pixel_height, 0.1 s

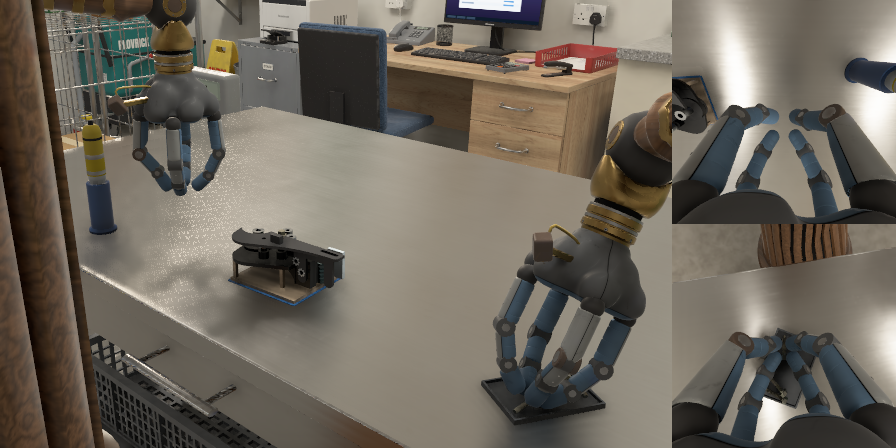R 222 459 667, -39 88 -26, 5 30 95, 15, tips 0 -18 179, 17 0 179, 1 17 179, -18 -1 179. L -251 381 1130, 0 100 0, -100 0 -8, 29, tips 0 24 179, 24 0 179, 0 -24 179, -23 1 179. Base. Camera 488, 0 37 93, 100 -1 0

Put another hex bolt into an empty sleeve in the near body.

R528384029487500490500t500500500i500500500m499500500r500502501 L181179107500500500499t500500500i500500500m500500500r500500500 B500500500
